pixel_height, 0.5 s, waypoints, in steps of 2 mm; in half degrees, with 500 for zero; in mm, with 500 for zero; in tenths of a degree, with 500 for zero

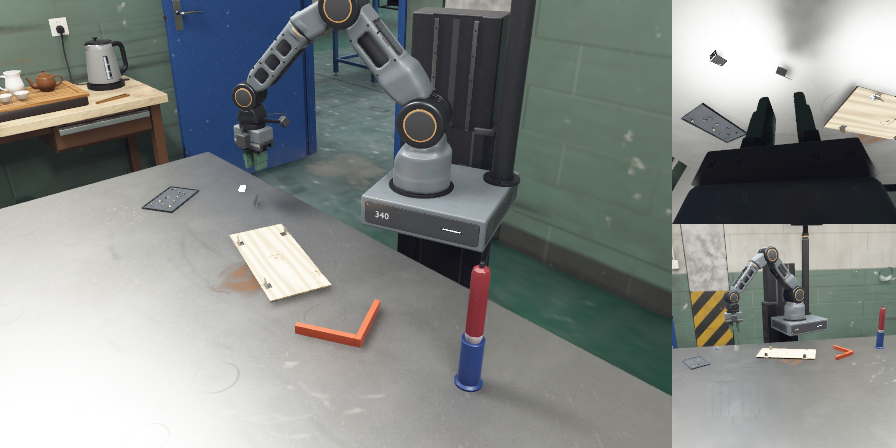R -223 595 1480, 1 100 -1, 78 -1 -63, 26. Base. Camera 1477, -1 47 88, 100 2 0

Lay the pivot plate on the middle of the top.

R258178419473547534512
